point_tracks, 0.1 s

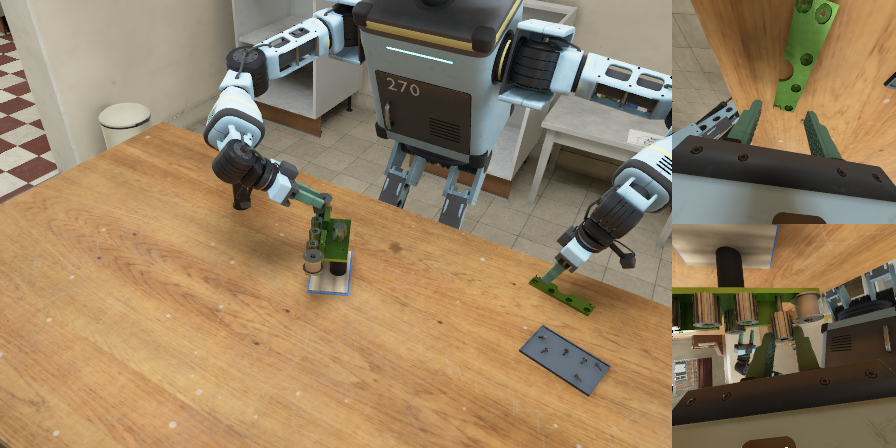R -46 -57 1211, 78 34 52, -29 -54 79, 26. L 489 106 1202, -26 59 76, -69 43 -57, 56. Base. Camera 861, 3 -79 -61
0: (269.4, 177.2, 1.148)
1: (317.1, 203.0, 1.193)
2: (311.8, 192.7, 1.229)
10: (587.2, 239.9, 1.111)
11: (545.8, 278.6, 1.180)
12: (561.4, 262.2, 1.224)
base: (0.000, 0.000, 0.000)

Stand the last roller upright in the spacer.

0: (269.1, 178.1, 1.148)
1: (315.1, 201.1, 1.203)
2: (312.8, 196.5, 1.219)
10: (587.0, 239.8, 1.110)
11: (545.7, 278.5, 1.180)
12: (561.3, 262.1, 1.224)
